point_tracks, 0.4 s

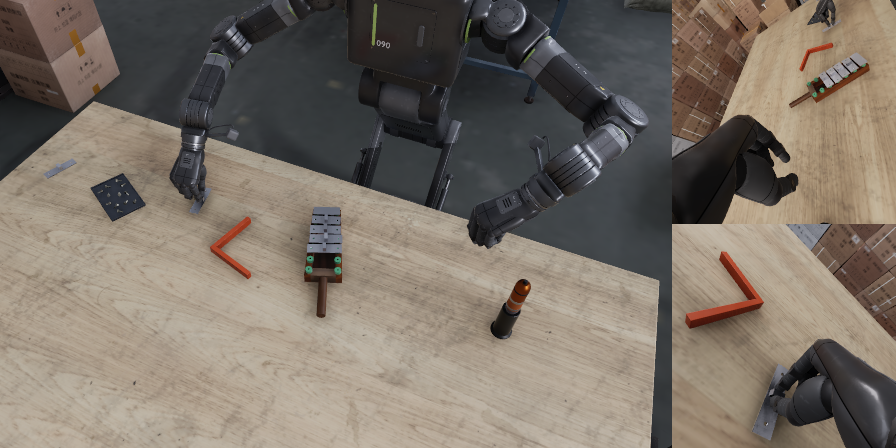R -366 -72 1419, -1 64 77, -27 74 -61, 0, tips 15 34 125, 16 52 126, 6 44 66, -10 41 59, -21 41 54. L 297 28 1062, -1 63 78, 99 -8 8, 6, tips 15 -31 124, 16 -63 126, 7 -43 74, -10 -41 66, -22 -39 59. Base. Camera 1083, 1 -64 -77
0: (188.8, 163.7, 1.326)
1: (199.6, 193.5, 1.425)
2: (196.4, 198.8, 1.413)
3: (0.015, 0.034, 0.125)
4: (0.016, 0.052, 0.126)
5: (0.006, 0.044, 0.066)
6: (-0.010, 0.041, 0.059)
7: (-0.021, 0.041, 0.054)
10: (498.3, 196.9, 0.969)
11: (489.9, 236.6, 1.063)
12: (477.0, 237.7, 1.061)
13: (0.015, -0.031, 0.124)
14: (0.016, -0.063, 0.126)
15: (0.007, -0.043, 0.074)
16: (-0.010, -0.041, 0.066)
17: (-0.022, -0.039, 0.059)
base: (0.000, 0.000, 0.000)

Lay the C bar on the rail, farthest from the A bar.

0: (188.7, 153.7, 1.294)
1: (199.3, 184.8, 1.393)
2: (196.9, 190.4, 1.380)
3: (0.016, 0.042, 0.123)
4: (0.017, 0.051, 0.125)
6: (-0.010, 0.041, 0.060)
14: (0.015, -0.062, 0.126)
15: (0.007, -0.043, 0.073)
17: (-0.021, -0.039, 0.058)
